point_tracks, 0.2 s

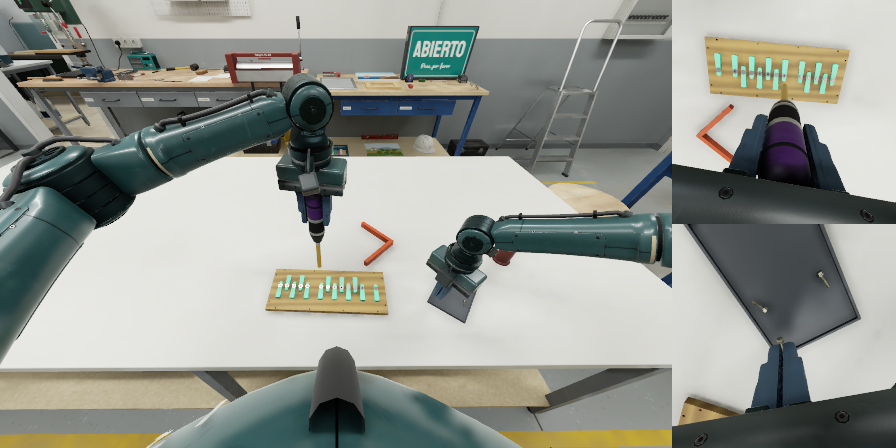R 264 174 587, -4 74 67, 58 57 -59, 2. L -39 -14 460, 0 73 69, -98 -12 13, 32. Base. Head 0 42. Camera 563, 0 -74 -67
0: (458.0, 262.2, 0.506)
1: (435.6, 288.8, 0.593)
2: (442.8, 295.1, 0.580)
10: (310.8, 160.8, 0.377)
11: (302.3, 214.5, 0.463)
12: (328.0, 217.6, 0.456)
base: (0.000, 0.000, 0.000)
head: (0.003, 0.733)

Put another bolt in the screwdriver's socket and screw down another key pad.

0: (456.0, 261.2, 0.504)
1: (429.9, 287.0, 0.591)
2: (434.7, 293.9, 0.578)
10: (310.6, 160.0, 0.377)
11: (310.0, 214.9, 0.460)
12: (319.9, 216.1, 0.458)
